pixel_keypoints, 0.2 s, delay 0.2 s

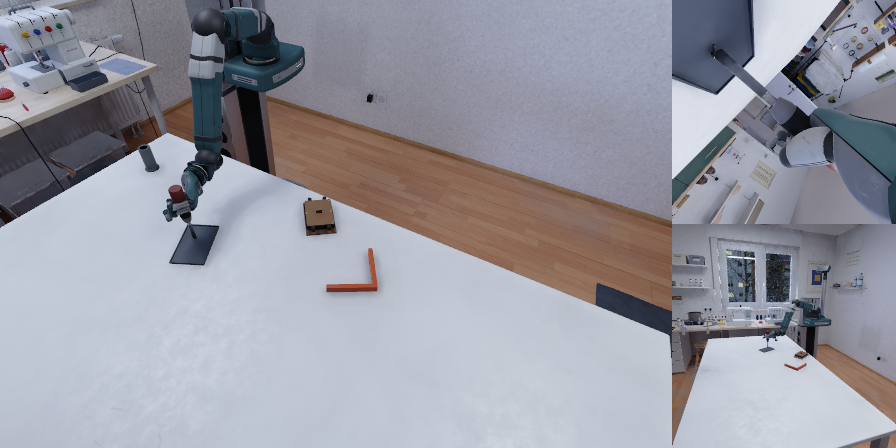R -456 -29 914, -74 46 -48, 67 49 -56, 0, tips 35 65 102, 20 40 65, 6 40 64. Base. Camera 780, 2 -70 -71

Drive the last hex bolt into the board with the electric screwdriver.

R374445515332472515335477515t500501500i501509494m500506495 B500500500
